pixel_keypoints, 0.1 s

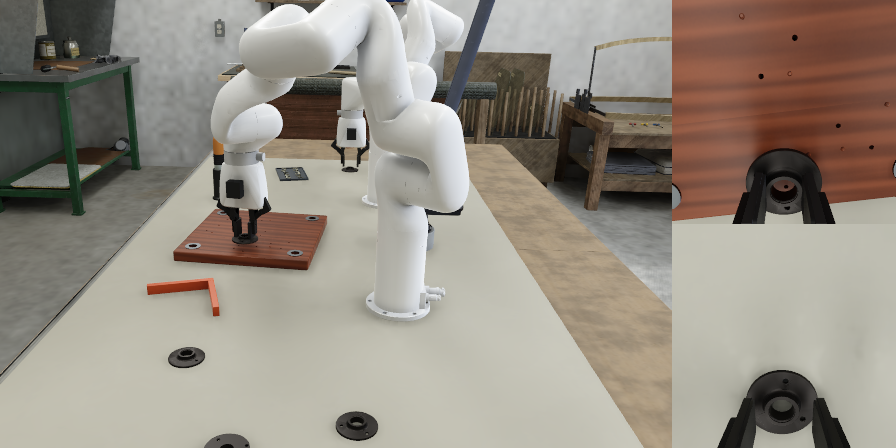R 52 -227 2162, -2 94 34, 100 3 -2, 42. L -208 4 1397, -1 94 34, 97 9 -23, 26. Camera 565, 2 -94 -34

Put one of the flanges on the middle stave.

R515352500505402500522403500 L406434503416511504401509503
